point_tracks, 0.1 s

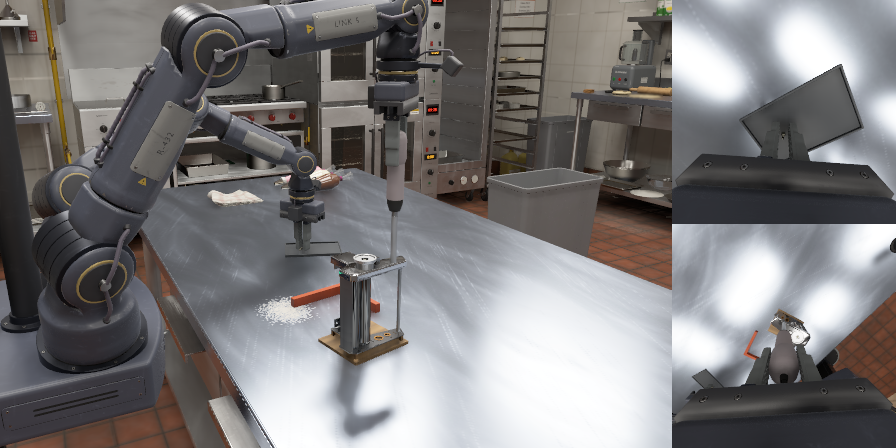R 98 -111 967, 1 95 30, -33 28 -90, 35. L -88 55 1562, 0 96 30, 88 14 -46, 12. Base. Camera 529, 0 -96 -30
0: (396.7, 80.0, 0.931)
1: (398.8, 152.3, 0.991)
2: (390.7, 158.2, 0.942)
10: (301.0, 199.9, 1.527)
11: (307.1, 244.6, 1.555)
12: (296.7, 242.7, 1.570)
base: (0.000, 0.000, 0.000)

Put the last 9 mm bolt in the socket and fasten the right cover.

0: (396.7, 83.0, 0.932)
1: (398.1, 155.5, 0.988)
2: (391.5, 160.4, 0.948)
10: (301.0, 200.2, 1.527)
11: (307.0, 244.9, 1.555)
12: (296.6, 243.0, 1.570)
